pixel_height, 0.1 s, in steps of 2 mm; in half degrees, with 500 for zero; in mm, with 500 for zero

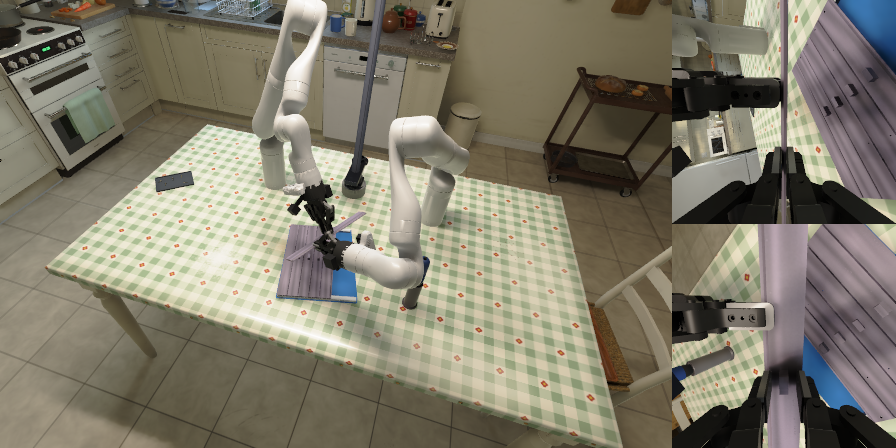R -2 768 748, 34 87 -37, -60 50 63, 24. L -16 777 675, -62 45 64, 31 89 -34, 3. Camera 1705, 3 71 70, 100 -4 0

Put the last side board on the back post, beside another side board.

R325226468500500500476 L319245464500500500497
